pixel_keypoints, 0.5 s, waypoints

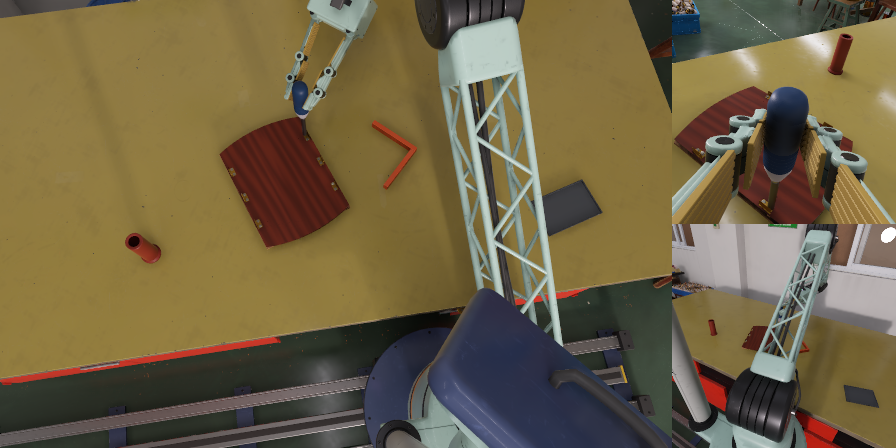R -75 -286 1175, -45 86 26, -86 -49 16, 35. Base. Camera 1235, -1 -30 -95

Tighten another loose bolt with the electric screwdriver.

R489232504474315504457301503
